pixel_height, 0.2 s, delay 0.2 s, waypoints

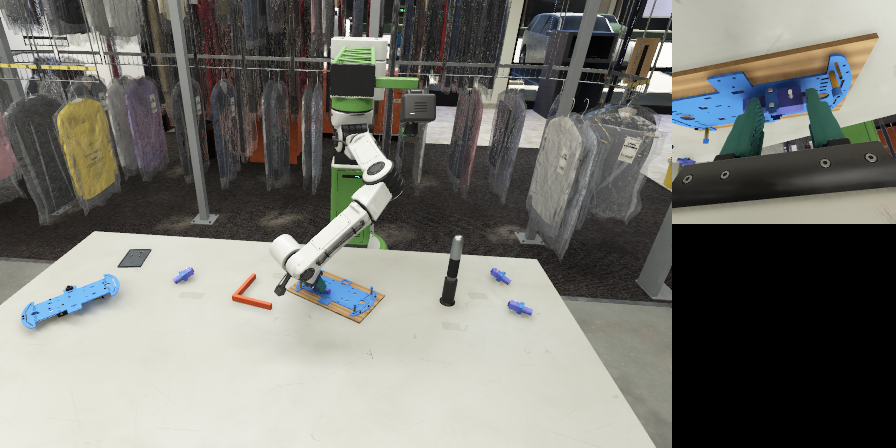R -51 768 1059, 31 82 48, -83 0 55, 46. Base. Camera 810, 1 46 89, 100 -2 0

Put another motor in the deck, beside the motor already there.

R313282052500500500500 B500500500
